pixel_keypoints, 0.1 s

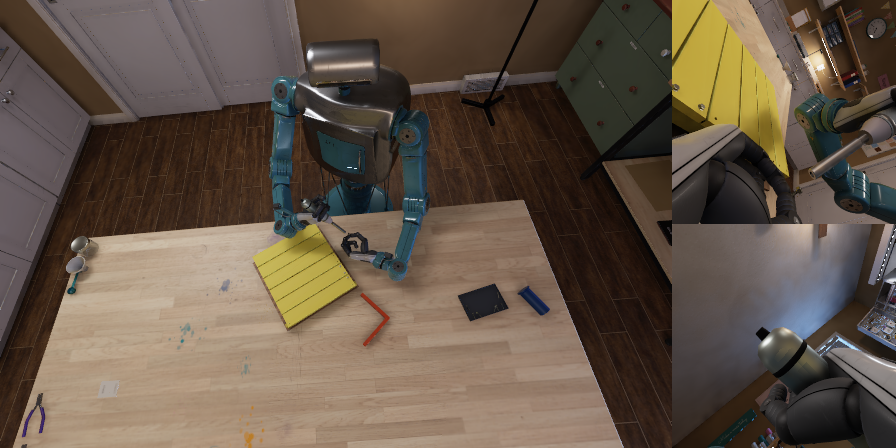R -28 -94 1045, 64 -77 -8, 44 45 -78, 0, tips 35 63 103, 20 37 69, 5 36 68. L 50 35 1167, -38 -89 27, 88 -43 -20, 0, tips 18 -41 106, 19 -53 107, 6 -45 63. Base. Camera 1157, -6 -45 -89

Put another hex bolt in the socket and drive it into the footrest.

R470499501491457502493460502t499501499i502508489m500510489 L524556500515511500510514500t501497498i501504498m500501501 B500500500
